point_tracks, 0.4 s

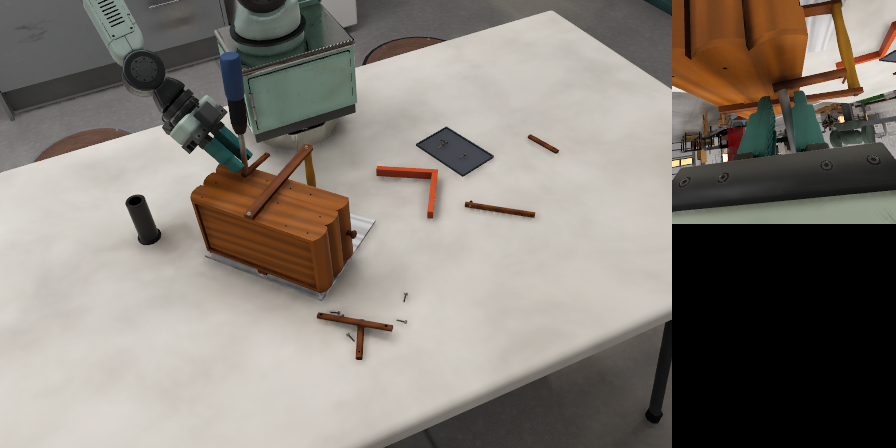R -177 -117 1177, 72 65 23, 40 -67 62, 22. Camera 920, -8 -71 -70
0: (188.0, 114.1, 1.149)
1: (232.9, 166.3, 1.164)
2: (244.2, 152.4, 1.190)

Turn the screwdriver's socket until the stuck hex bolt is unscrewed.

0: (193.3, 108.8, 1.158)
1: (231.6, 165.0, 1.166)
2: (246.1, 152.1, 1.189)
